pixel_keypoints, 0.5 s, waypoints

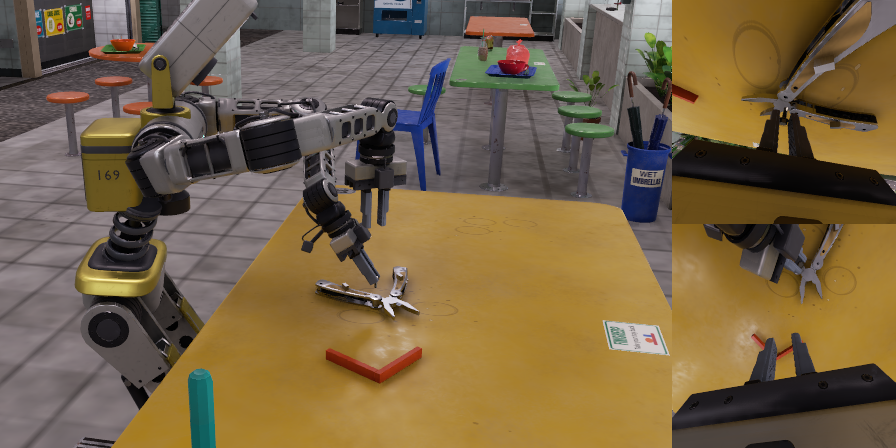R 75 -7 1519, -1 94 34, 91 -13 40, 22. L 80 114 1682, 54 83 15, 19 -30 94, 13. Base. Camera 747, 1 -94 -34

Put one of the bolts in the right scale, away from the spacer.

R539404500527494500546490500 L506520501536583496535589504 B500500500
